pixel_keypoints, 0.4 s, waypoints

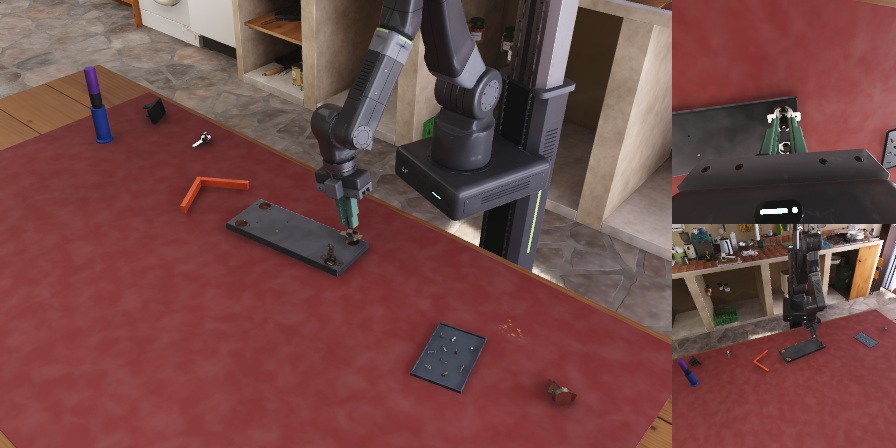R 29 -8 1543, 15 85 50, 81 18 -55, 12. Base. Camera 971, 0 -81 -59

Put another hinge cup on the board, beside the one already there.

R505424503509496501517499505
